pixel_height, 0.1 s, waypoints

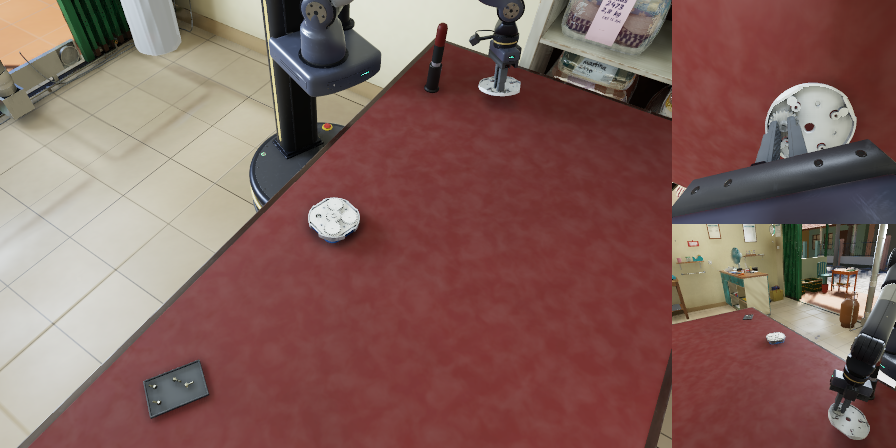R 485 884 1226, 8 97 -21, -10 22 97, 13. Base. Camera 966, 0 78 62, 100 0 0

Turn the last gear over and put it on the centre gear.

R486090090501481500488 B500501500
